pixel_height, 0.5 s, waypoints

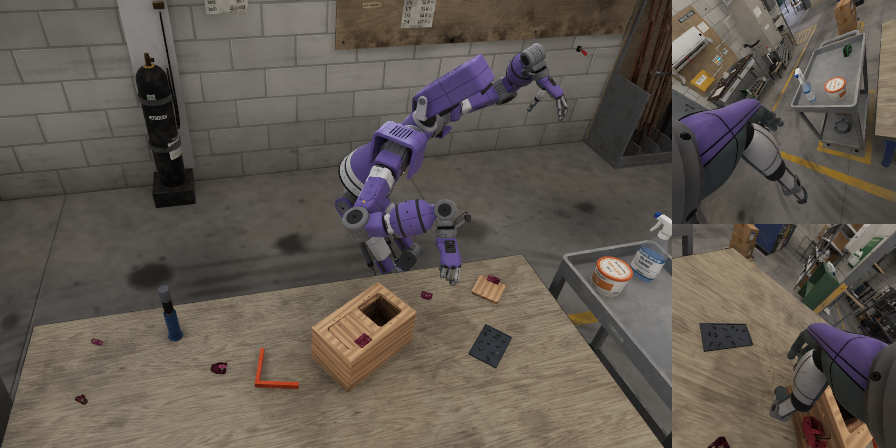R 399 1184 1155, -4 100 -2, 14 -1 -99, 31, tips 15 15 107, 16 79 108, 6 43 74, -10 40 66. L 829 905 1765, 1 100 1, -85 0 52, 96, tips 15 12 123, 21 -106 124, 4 -106 125, -13 -107 122. Base. Camera 1386, 2 64 77, 100 -3 0

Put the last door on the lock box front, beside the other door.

R473264183501457498500t500500500i499500500m500500500r500499501 L544112480 B500500500
